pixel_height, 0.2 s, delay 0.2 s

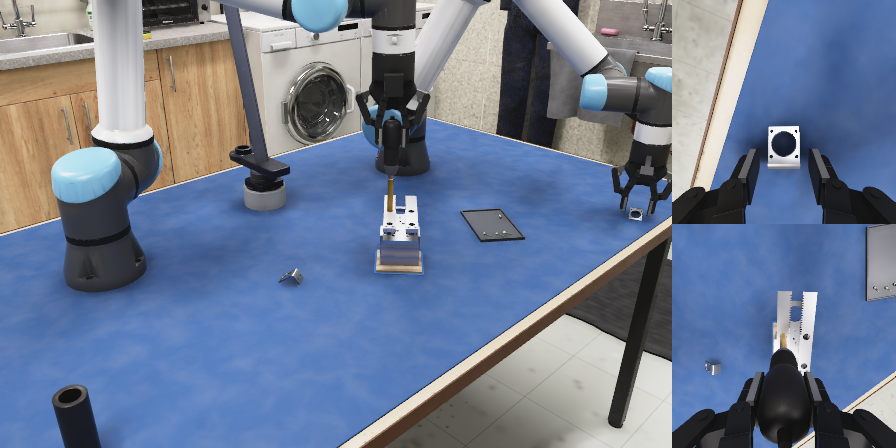R 99 340 1075, 1 100 0, 100 -1 -6, 35. L 672 563 1247, 0 100 0, -89 0 45, 44. Camera 592, -1 44 90, 100 1 0

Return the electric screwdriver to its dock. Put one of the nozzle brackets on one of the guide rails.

R391135248500500500490 L637203028500500500462
